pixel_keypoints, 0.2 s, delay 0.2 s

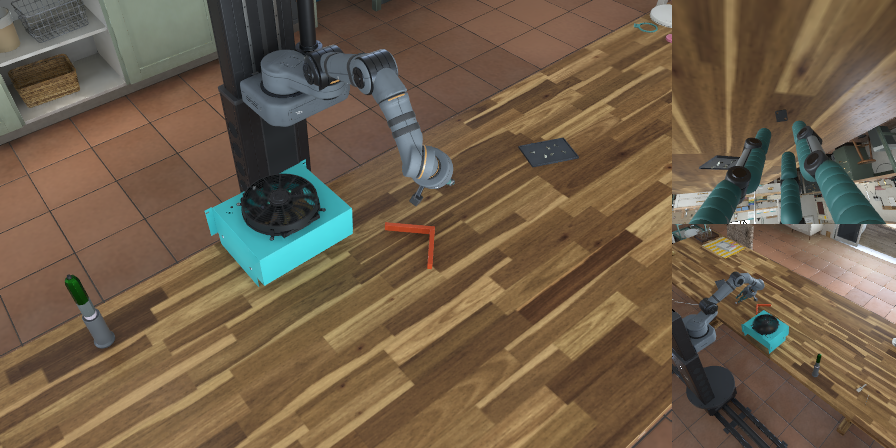R 303 -133 1691, 38 4 92, -90 26 36, 30. Base. Camera 1205, -4 -69 -72

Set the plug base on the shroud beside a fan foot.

R599421511618426510601431511
